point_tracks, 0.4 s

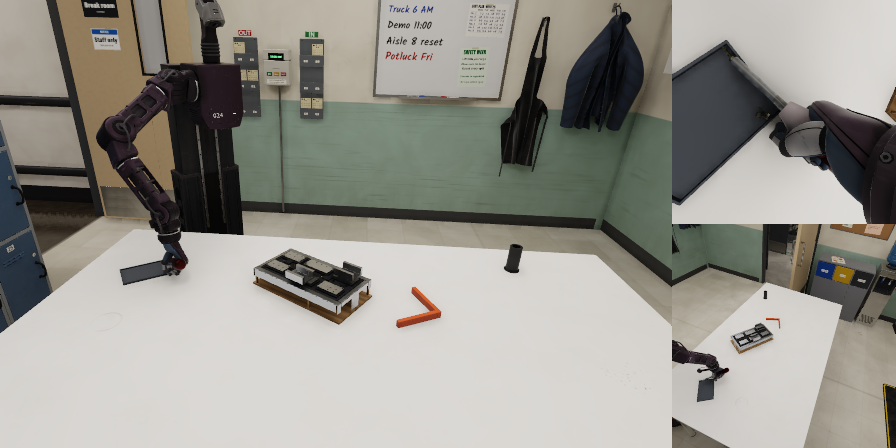R -515 162 1229, -41 90 -15, 66 41 62, 0, tips 30 53 87, 16 29 60, 5 28 60, -7 24 56, -18 24 54. Base. Camera 671, 2 -91 -41
0: (183.7, 240.8, 1.248)
1: (162.0, 275.5, 1.223)
2: (168.1, 277.7, 1.236)
3: (0.030, 0.053, 0.087)
4: (0.016, 0.029, 0.060)
5: (0.005, 0.028, 0.060)
6: (-0.007, 0.024, 0.056)
7: (-0.018, 0.024, 0.054)
base: (0.000, 0.000, 0.000)

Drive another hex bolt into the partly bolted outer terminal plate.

0: (181.8, 239.5, 1.248)
1: (162.8, 275.5, 1.226)
2: (169.1, 277.2, 1.238)
3: (0.029, 0.055, 0.085)
4: (0.017, 0.038, 0.045)
5: (0.005, 0.038, 0.050)
6: (-0.009, 0.035, 0.045)
7: (-0.019, 0.034, 0.038)
